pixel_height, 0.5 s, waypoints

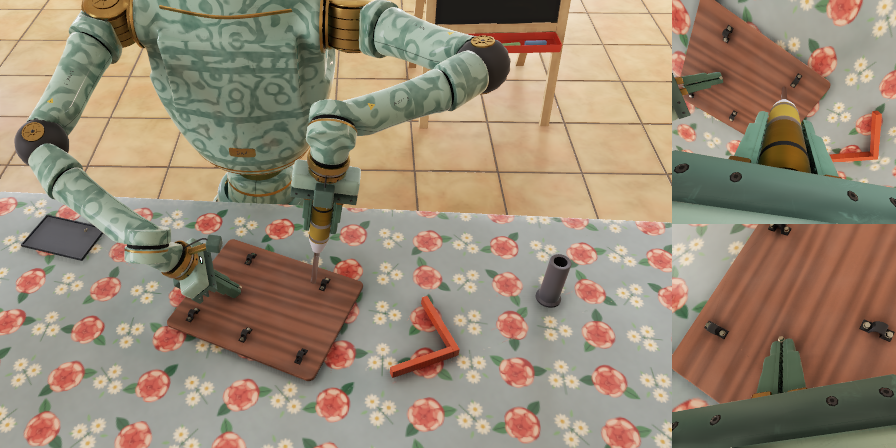R -212 987 805, 59 79 16, 26 0 -97, 2. L -36 820 816, -12 99 -4, 99 11 -8, 37. Base. Camera 1012, -1 71 71, 100 1 0

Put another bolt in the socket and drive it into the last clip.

R232290021500500500499 L303233177484499555490 B500500500
